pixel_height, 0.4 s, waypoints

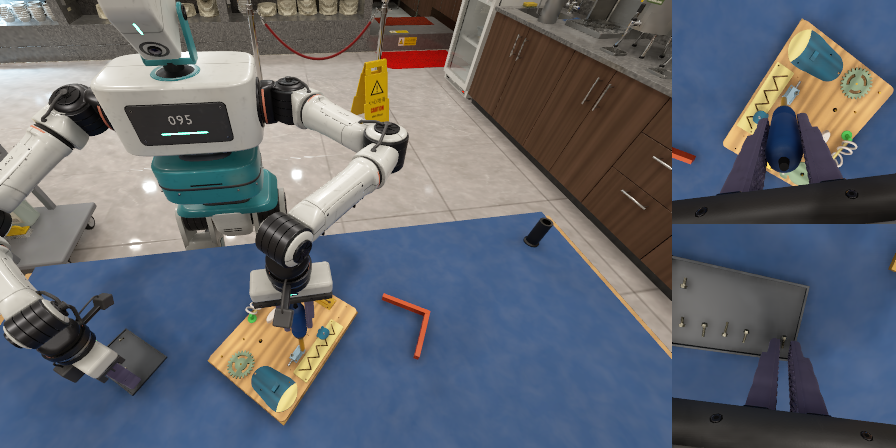R -442 739 200, 13 99 -5, 90 -14 -41, 11. L -62 577 265, 0 100 0, -99 0 -16, 32. Base. Camera 768, 2 73 68, 100 -2 0

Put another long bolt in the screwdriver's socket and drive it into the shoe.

R132379020499501500500 L297321187500500500490 B500500500
